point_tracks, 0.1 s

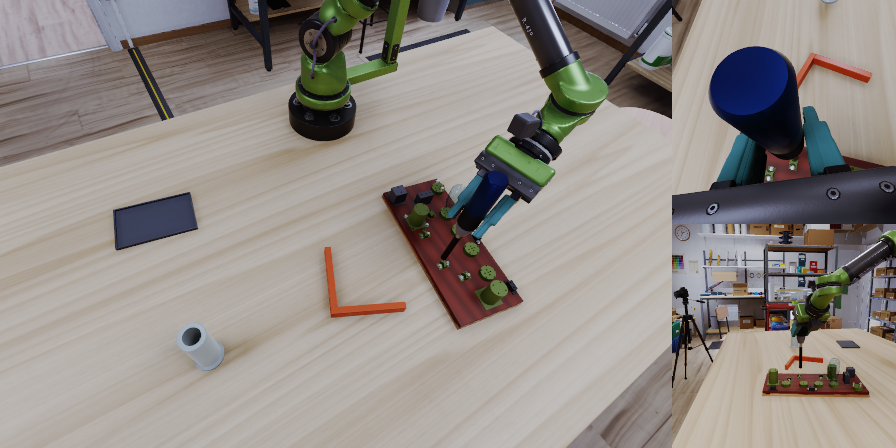R 201 -5 525, -59 77 22, -68 -63 37, 36. Camera 588, 7 -56 -83
0: (523.1, 155.7, 0.498)
1: (482.3, 231.8, 0.515)
2: (451.8, 208.6, 0.535)

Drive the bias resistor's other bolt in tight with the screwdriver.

0: (520.6, 154.9, 0.502)
1: (472.2, 224.2, 0.524)
2: (460.7, 215.9, 0.531)
